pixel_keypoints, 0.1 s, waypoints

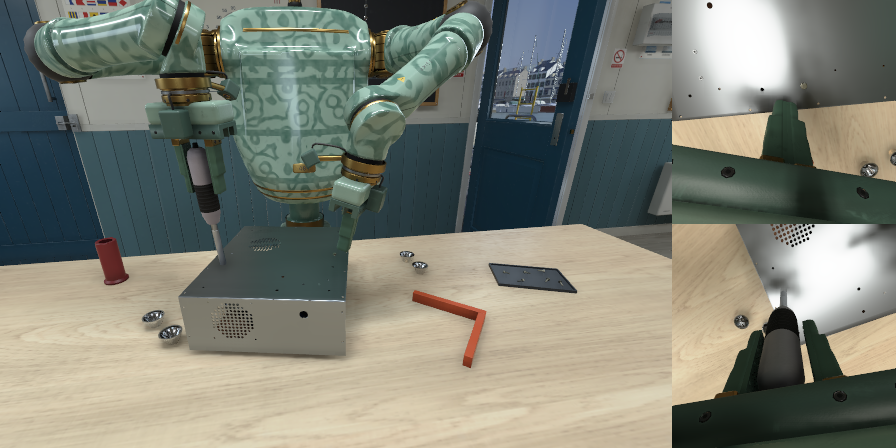R -203 -62 491, 3 90 42, 97 7 -21, 36. L 15 33 545, -19 89 42, 36 -33 87, 0. Base. Camera 364, -1 -94 -35

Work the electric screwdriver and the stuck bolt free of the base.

R354317500354440492389440509 L523429501511523504506531496 B500500500
